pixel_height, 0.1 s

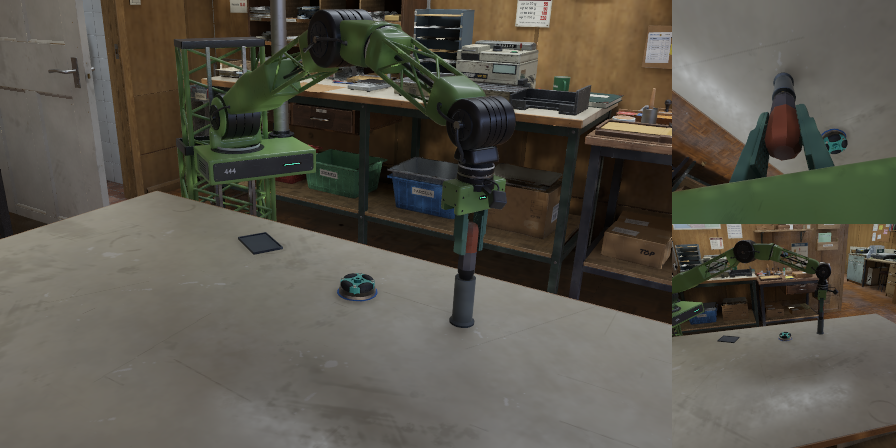R 246 451 1056, -1 100 0, -85 -1 -53, 31. Base. Camera 599, 0 35 94, 100 0 0

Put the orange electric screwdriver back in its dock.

R467250149500500500513 B500500500
